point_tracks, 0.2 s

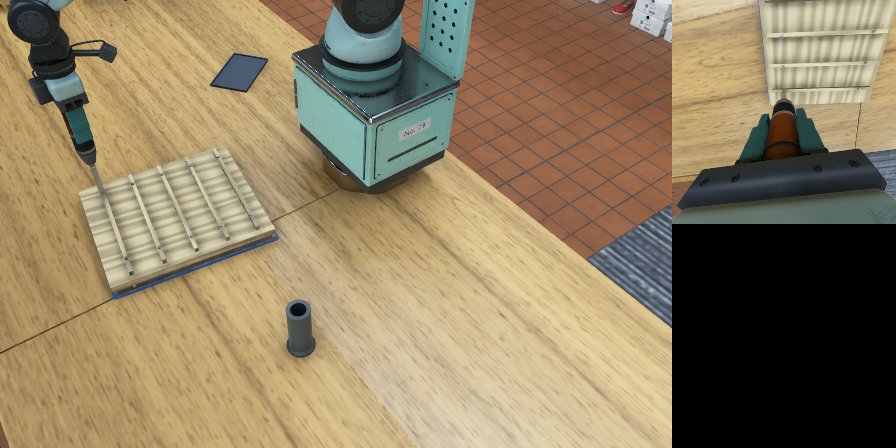R -459 -170 1146, 1 69 73, 58 59 -56, 35. Camera 912, -1 -69 -73
0: (55.8, 69.8, 1.058)
1: (72.4, 120.1, 1.161)
2: (83.3, 135.6, 1.130)

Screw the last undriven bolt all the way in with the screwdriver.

0: (56.6, 71.1, 1.060)
1: (76.3, 126.0, 1.153)
2: (80.2, 131.7, 1.142)
